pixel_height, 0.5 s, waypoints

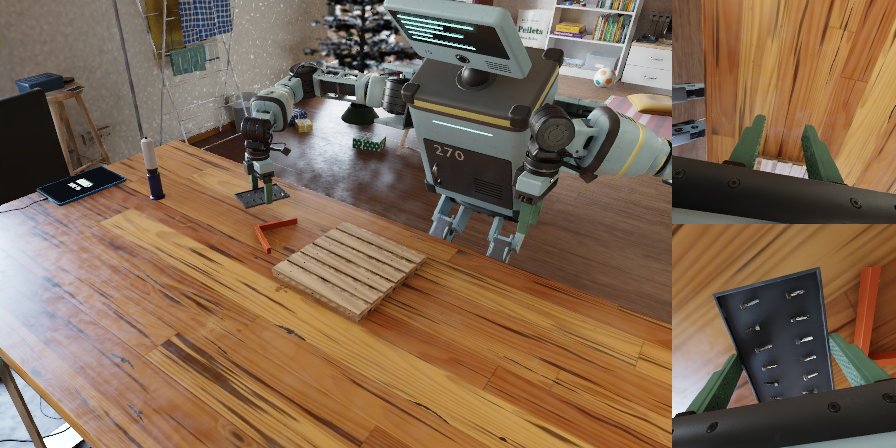R -225 753 1393, 0 100 0, 51 0 -86, 96. L 402 552 898, 0 100 1, -63 1 -78, 41. Base. Camera 818, 0 53 85, 100 -1 0

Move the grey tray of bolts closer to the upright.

R275182067500484499490 L527222267500500500500 B500500500
